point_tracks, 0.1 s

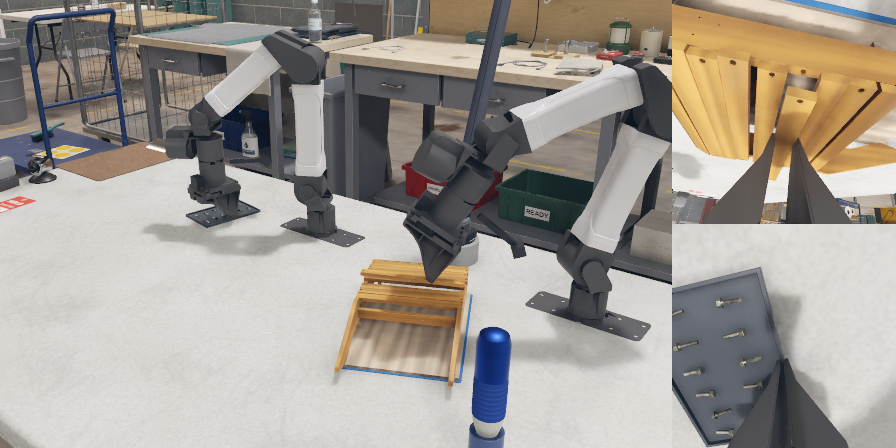R -237 -24 1646, 3 92 39, 63 29 -72, 3. L 162 83 1179, -50 74 44, -25 37 -90, 15. Camera 618, -2 -92 -38
0: (228.3, 163.5, 1.599)
1: (230.3, 211.4, 1.654)
2: (235.5, 214.1, 1.637)
10: (474.9, 219.4, 1.125)
11: (431.1, 277.8, 1.163)
12: (433.7, 268.7, 1.194)

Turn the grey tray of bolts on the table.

0: (226.9, 163.8, 1.597)
1: (229.7, 211.8, 1.652)
2: (233.7, 214.3, 1.637)
10: (474.7, 219.3, 1.125)
11: (431.3, 277.3, 1.165)
12: (433.5, 269.2, 1.192)
